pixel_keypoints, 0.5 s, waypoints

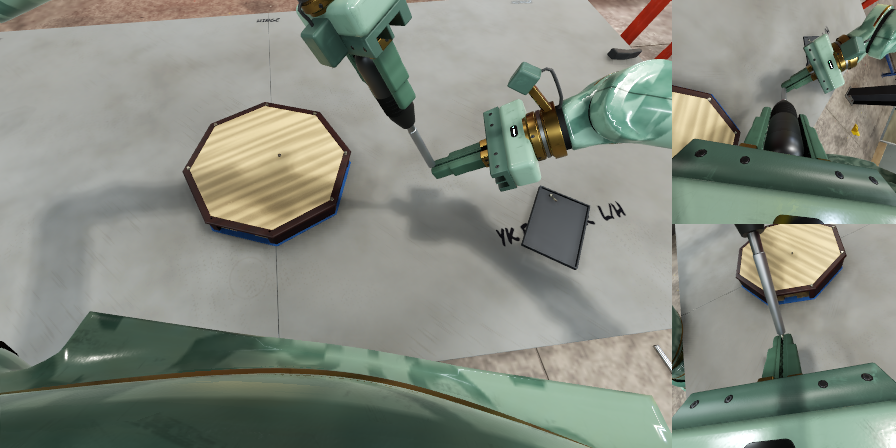R 167 -88 444, -73 20 65, 14 -89 43, 2. L 66 -158 333, 57 43 70, 48 52 -70, 36. Base. Camera 487, 0 -43 -90

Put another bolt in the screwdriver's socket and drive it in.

R692371499603422501603410497 L496149496562306523546296475 B500500500
